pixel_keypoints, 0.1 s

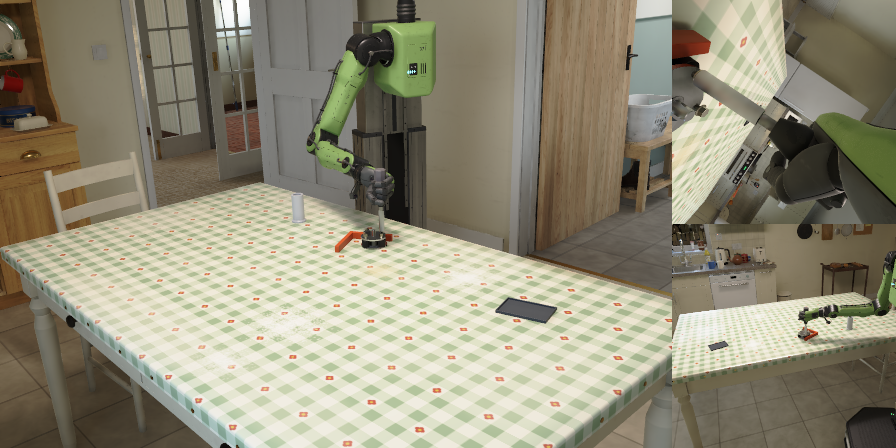R 107 -73 1879, -27 40 -88, 96 10 -25, 0, tips 35 63 103, 20 36 69, 5 36 69, -9 32 64. Base. Camera 686, -5 -95 -32

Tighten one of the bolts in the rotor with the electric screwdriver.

R547435501534458502541459502t499502499i502510488m500508489r499508488 B500500500
